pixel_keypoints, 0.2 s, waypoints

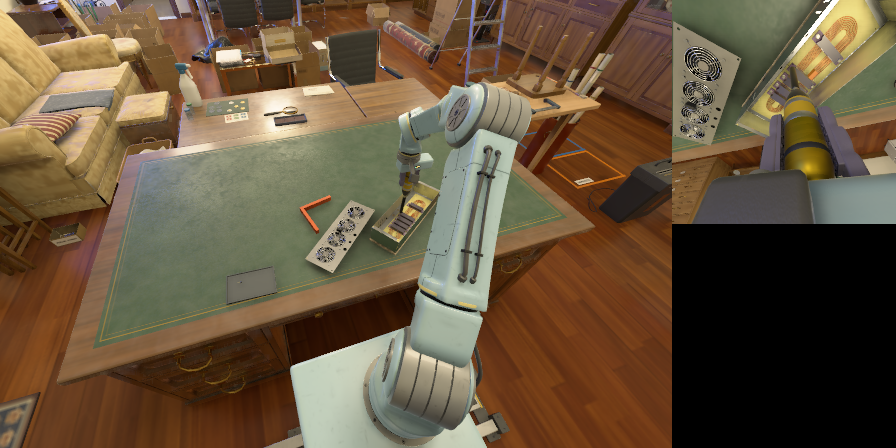R 220 -138 888, 2 67 74, 97 -18 14, 32. Base. Camera 1523, 0 -65 -76

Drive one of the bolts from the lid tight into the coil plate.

R572389502563438504568436499 B500500500
